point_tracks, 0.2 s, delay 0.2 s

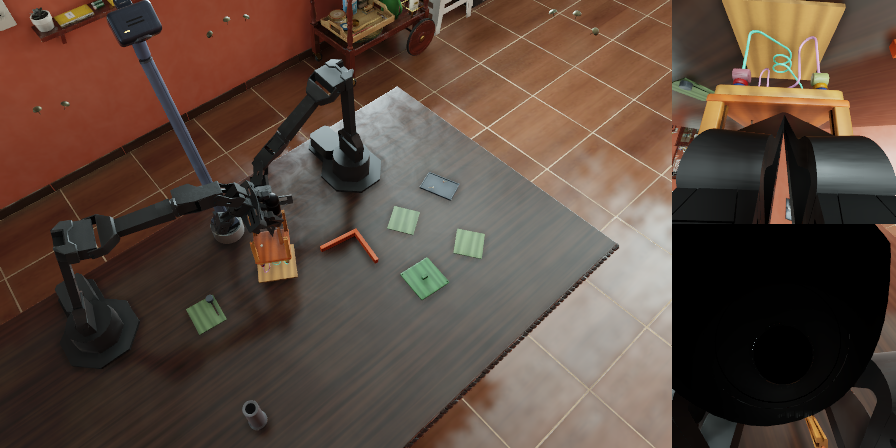R -158 -23 1329, 63 25 74, 33 77 -55, 36. L -188 26 1451, 15 98 12, 99 -15 6, 0. Camera 1317, -3 -57 -82
0: (242.0, 202.0, 1.241)
1: (273.5, 206.8, 1.345)
2: (279.1, 222.5, 1.314)
10: (264.4, 191.4, 1.436)
11: (274.4, 231.3, 1.451)
12: (267.7, 232.4, 1.450)

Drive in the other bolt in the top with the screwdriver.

0: (241.6, 202.3, 1.242)
1: (273.4, 207.5, 1.344)
2: (278.5, 222.0, 1.316)
10: (264.4, 191.3, 1.436)
11: (274.4, 231.2, 1.451)
12: (267.6, 232.3, 1.450)
